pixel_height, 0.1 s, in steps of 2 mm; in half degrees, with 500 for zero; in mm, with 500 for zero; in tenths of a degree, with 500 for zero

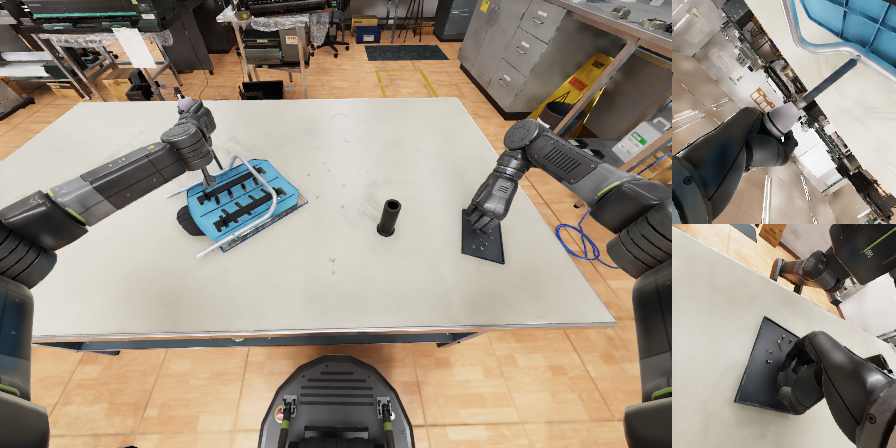R 375 484 345, -6 100 0, -50 -3 -87, 0, tips 18 36 106, 18 58 108, 7 44 74, -10 40 66, -21 39 59. L -408 319 571, -86 10 51, -52 -13 -85, 0, tips 36 -62 104, 20 -35 72, 6 -34 71, -9 -30 67, -21 -28 66. Base. Camera 1252, 0 81 59, 100 0 0

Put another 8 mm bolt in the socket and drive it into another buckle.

R476226381500500500499t500500500m500500500r500500500l500500500 L183121465500500500500t499497498i502490483m500489484r498486487l500488481 B500500500
